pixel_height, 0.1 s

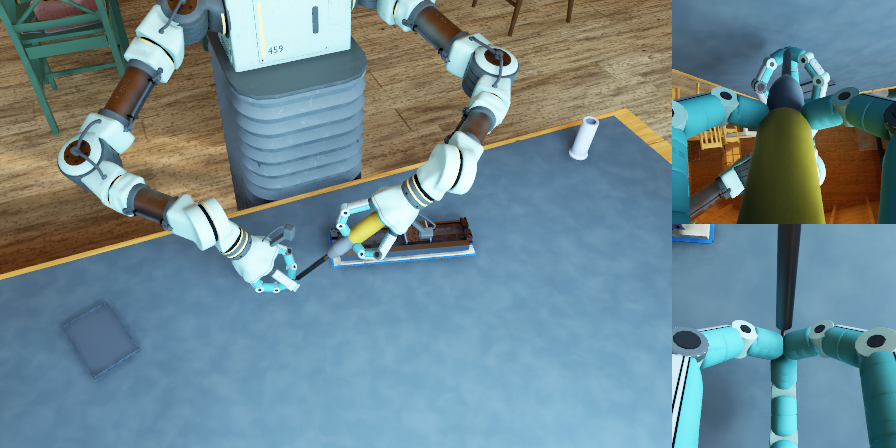R -91 938 707, 58 81 5, -26 25 -93, 0, tips 0 -9 133, 6 3 133, -7 4 133. L 25 826 726, -73 68 -9, 36 27 -89, 24, tips 0 21 132, 17 -10 132, -17 -10 131. Base. Camera 986, 0 73 68, 100 0 0

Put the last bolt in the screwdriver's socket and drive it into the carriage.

R285286038500500500501t500501499i498499498m502499499 L349238161500500500485t501486490i479513482m515507490 B500500500
